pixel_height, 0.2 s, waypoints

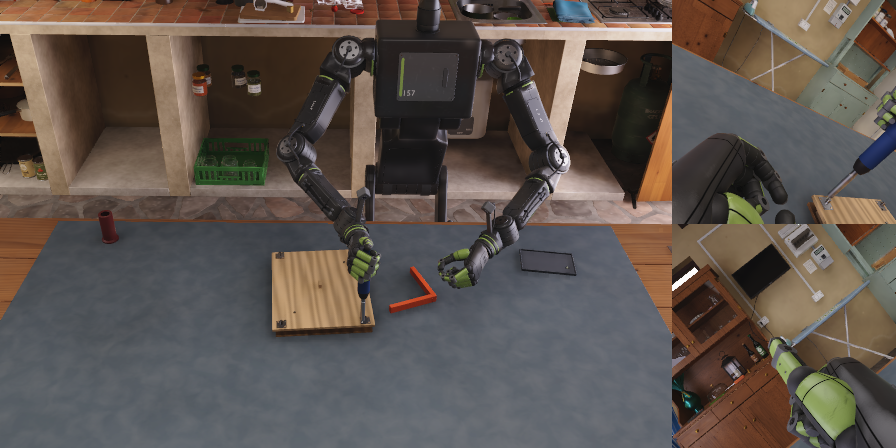R 127 964 1210, 75 11 -66, -62 -22 -75, 0, tips 65 95 80, 23 40 64, 5 41 70, -11 39 71, -29 44 70. L 263 1086 1349, -94 33 -5, -5 0 100, 0, tips 17 -36 106, 19 -58 108, 6 -44 74, -10 -40 66, -22 -39 59. Base. Camera 1201, 1 57 82, 100 -1 0

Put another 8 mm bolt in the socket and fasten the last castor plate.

R387268235500500500500t500500499i500501496m500502496r500501495l500500499 L436272114t500500500i500501500m500500500r500500500l500500500 B500500500
